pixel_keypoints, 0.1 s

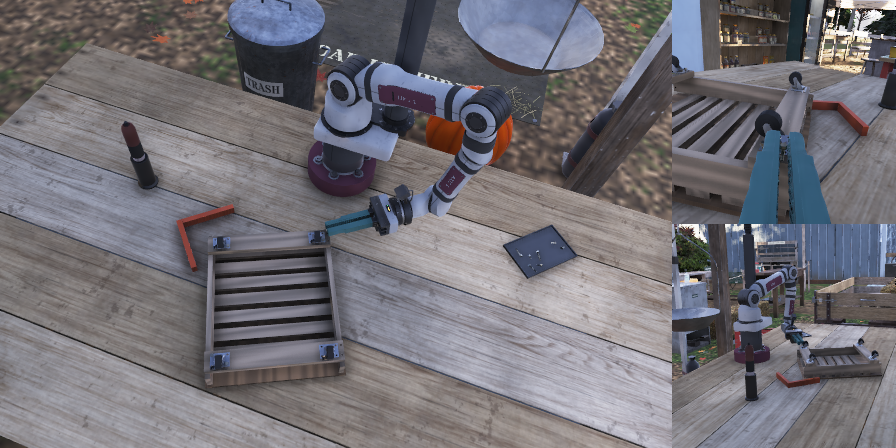R -9 8 1082, -96 25 -14, -28 -81 52, 6. Camera 986, 7 -56 -83

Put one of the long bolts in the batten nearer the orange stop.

R547485502495511504493500501
